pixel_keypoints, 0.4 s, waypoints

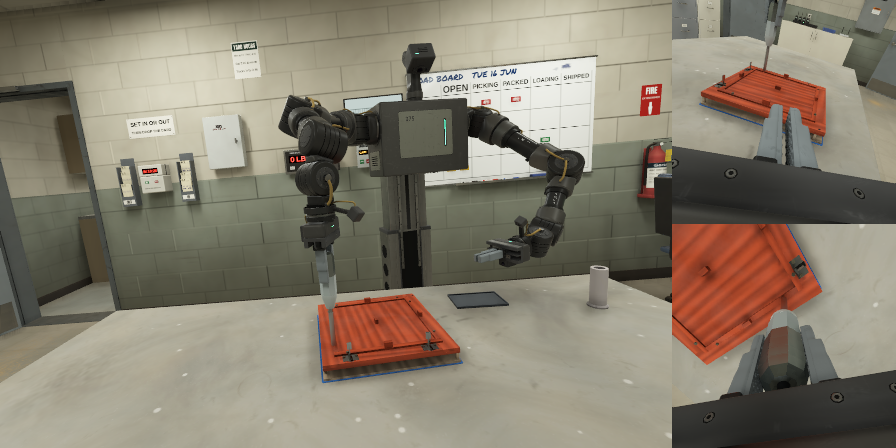R -20 110 690, 10 98 16, -27 18 -95, 34. L 408 96 889, -94 20 -28, -30 -13 94, 6. Base. Camera 428, -9 -98 -16

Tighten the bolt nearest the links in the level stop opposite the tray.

R484494500493569493487579507 L675535499638548504647552495 B500500500
